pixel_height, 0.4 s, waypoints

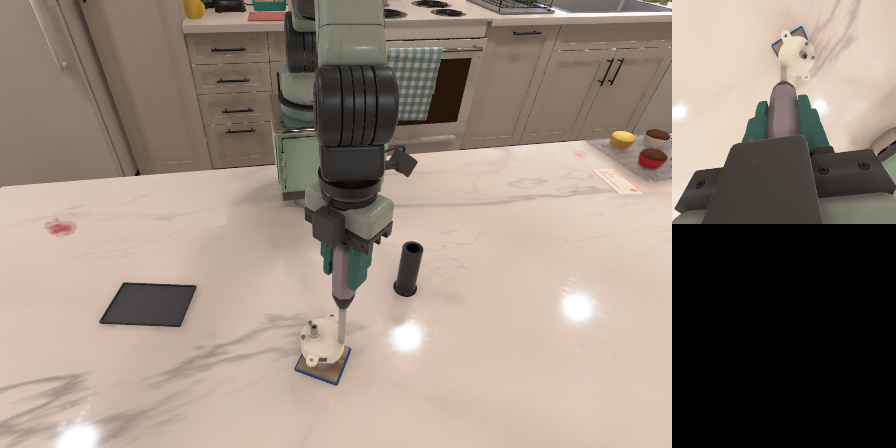R 20 368 354, 0 100 0, -77 0 64, 32. Camera 596, 1 63 77, 100 -2 0

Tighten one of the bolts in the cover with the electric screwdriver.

R338269227499500495484
